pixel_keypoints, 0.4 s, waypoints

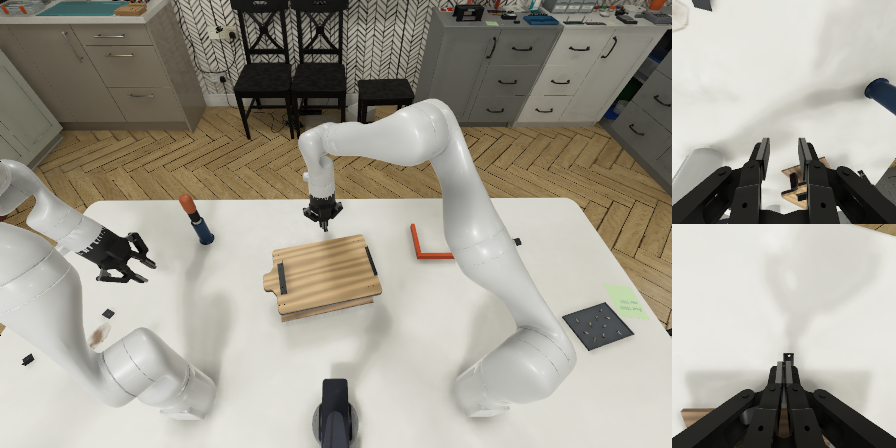R -40 -7 990, 0 64 77, 98 -17 14, 1. L -491 117 773, 36 59 73, 23 -81 54, 33. Camera 1581, 0 -63 -77

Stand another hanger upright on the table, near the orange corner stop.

R485461512485500512488500511 L229549487275575495259602493
